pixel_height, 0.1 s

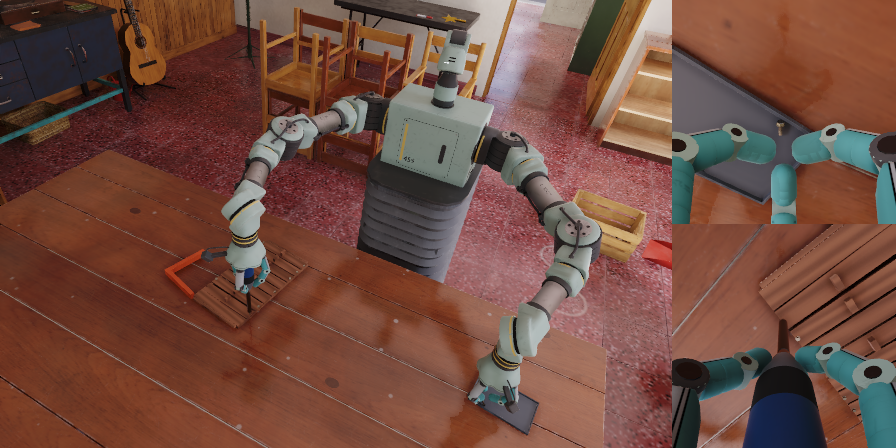R -158 859 778, -1 100 0, 20 0 98, 21, tips 0 -19 146, 17 8 146, -17 8 146. L 432 966 557, 0 100 0, -87 0 -49, 14, tips 0 15 133, 13 -8 133, -13 -8 133. Base. Camera 997, 5 64 77, 100 -8 0

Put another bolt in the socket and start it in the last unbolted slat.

R247283136500500500485t498519490i472487480m529486480 L484395031500500500501t500501500i500500500m500501500 B500500500
